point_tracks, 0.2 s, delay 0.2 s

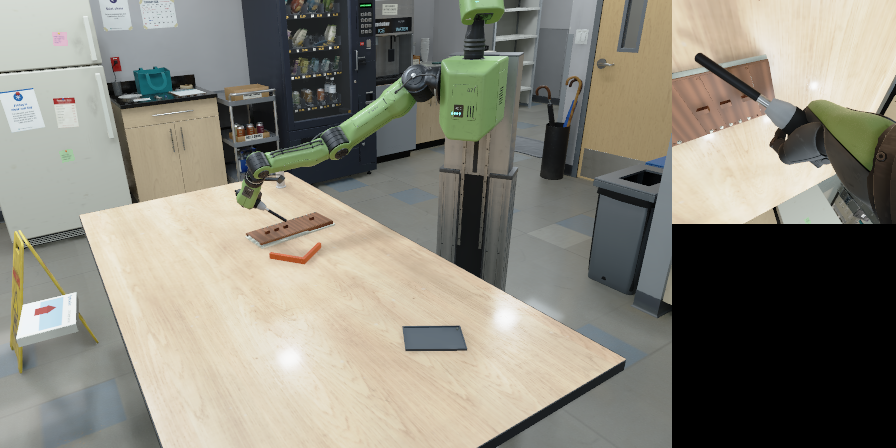R -297 -87 1832, -6 2 100, -49 87 -4, 0, tips 35 64 103, 20 38 67, 6 37 66, -10 35 60. Base. Camera 778, -4 -92 -40
0: (248.5, 196.5, 1.712)
1: (253.6, 196.4, 1.832)
2: (250.9, 201.3, 1.831)
3: (0.035, 0.064, 0.103)
4: (0.020, 0.038, 0.067)
5: (0.006, 0.037, 0.066)
6: (-0.010, 0.035, 0.060)
base: (0.000, 0.000, 0.000)

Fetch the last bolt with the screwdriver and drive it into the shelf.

0: (249.7, 197.6, 1.684)
1: (253.5, 198.6, 1.805)
2: (250.8, 203.6, 1.803)
3: (0.035, 0.065, 0.101)
4: (0.021, 0.044, 0.058)
5: (0.006, 0.047, 0.059)
6: (-0.011, 0.045, 0.053)
base: (0.000, 0.000, 0.201)
